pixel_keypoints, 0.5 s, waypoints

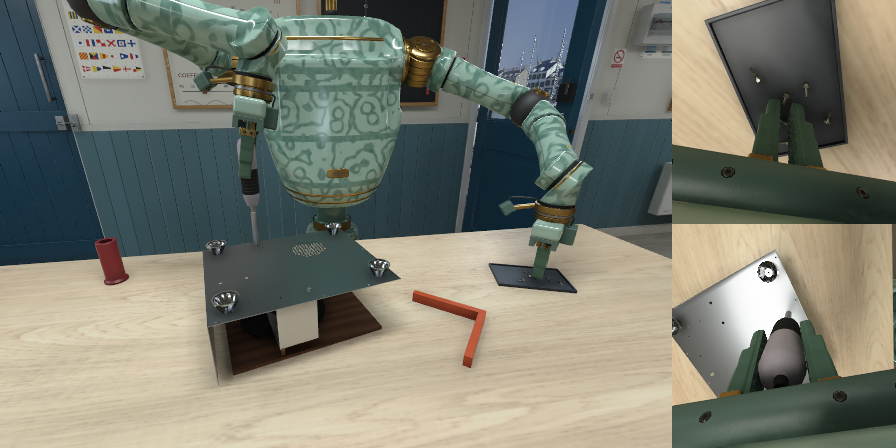R -162 -99 568, -18 93 32, -16 -35 92, 31. L 440 102 681, 1 94 35, 65 -27 71, 9. Base. Camera 364, -1 -94 -35

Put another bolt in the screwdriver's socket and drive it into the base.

R417317503408424511411418495 L713491500701564503699573496
